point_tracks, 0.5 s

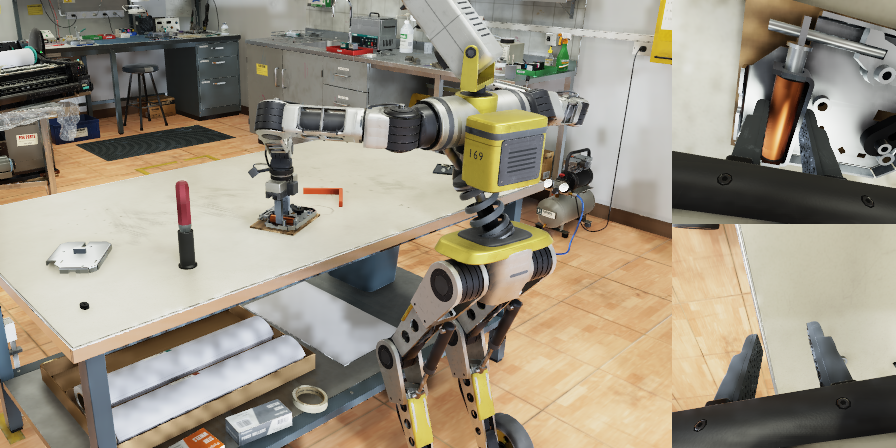R 436 -235 2154, -1 93 37, -73 -26 63, 42. L -156 -19 1956, -1 93 37, 41 -33 85, 28. Base. Camera 730, 1 -93 -37
0: (474.2, 112.8, 2.110)
1: (479.2, 151.7, 2.134)
2: (462.8, 148.0, 2.173)
10: (280.7, 177.0, 1.912)
11: (285.4, 213.8, 1.976)
12: (277.7, 219.0, 1.936)
base: (0.000, 0.000, 0.000)

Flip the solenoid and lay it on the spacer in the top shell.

0: (474.3, 112.7, 2.110)
1: (479.3, 151.6, 2.134)
2: (462.8, 148.0, 2.173)
10: (280.5, 176.9, 1.911)
11: (286.4, 212.6, 1.983)
12: (276.2, 219.7, 1.929)
